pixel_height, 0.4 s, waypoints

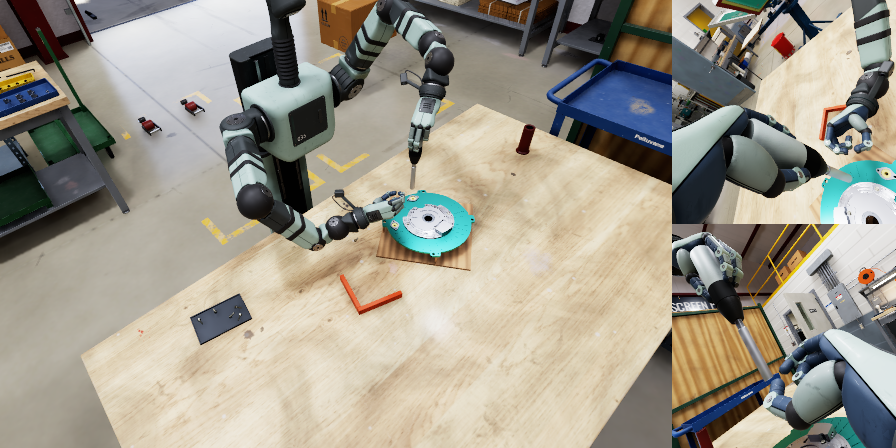R 123 790 871, 69 -6 72, 64 -42 -65, 2, tips 15 29 90, 15 51 91, 5 36 61, -9 34 55. L 162 641 889, -7 100 -6, 35 8 93, 27, tips 12 -19 104, 20 -59 105, 5 -58 105, -8 -36 47. Base. Camera 983, -5 72 69, 100 7 0

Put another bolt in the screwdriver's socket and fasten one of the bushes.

R393190199468499493502t500498501i500501500m500500501r500500501 L424149318498500501484t503470489i498516495m500513494r500500500 B500500500
